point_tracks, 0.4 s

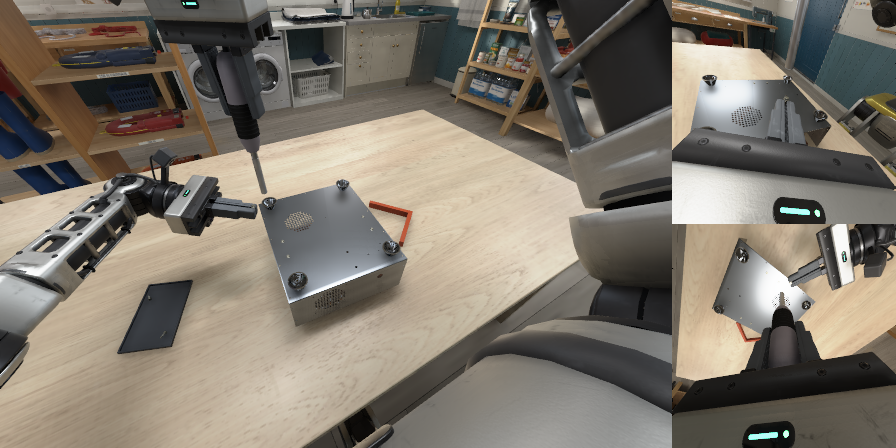R -125 -159 323, 4 61 79, -96 -20 21, 31. L -161 -24 451, 99 13 9, -3 73 -68, 2. Base. Head -27 45. Camera 499, 0 -71 -71
0: (197.7, -22.6, 0.228)
1: (258.7, 106.3, 0.317)
2: (225.3, 102.5, 0.328)
10: (181.9, 201.3, 0.440)
11: (247.2, 214.1, 0.443)
12: (250.4, 206.1, 0.458)
base: (0.000, 0.000, 0.000)
head: (-0.479, 0.787)

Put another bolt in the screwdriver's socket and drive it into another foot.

0: (205.5, 1.9, 0.240)
1: (252.0, 118.2, 0.332)
2: (238.8, 116.6, 0.336)
10: (195.7, 202.8, 0.444)
11: (260.3, 212.6, 0.444)
12: (262.8, 205.6, 0.458)
